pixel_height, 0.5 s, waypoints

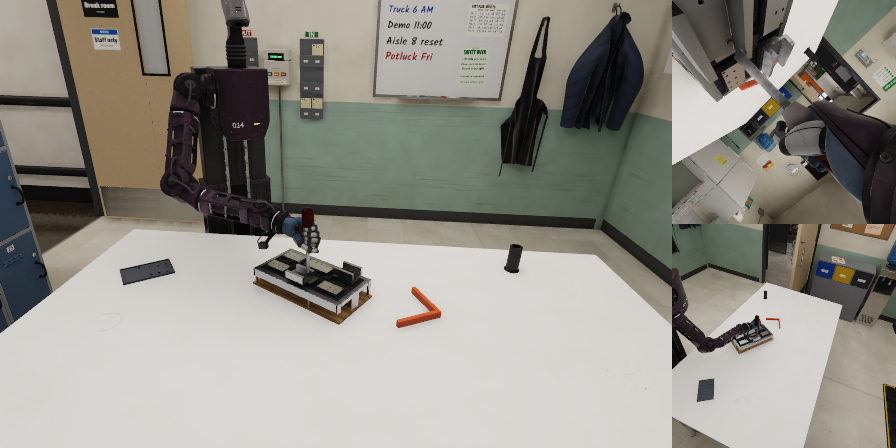R -44 482 933, 43 7 -90, 88 19 43, 0, tips 30 55 86, 16 29 61, 5 27 61, -7 23 58, -18 23 57. Base. Camera 671, 1 41 91, 100 -2 0

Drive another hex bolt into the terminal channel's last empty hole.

R309241207500502501500t498503498i502509483m500509486r498513488l499511479 B500500500
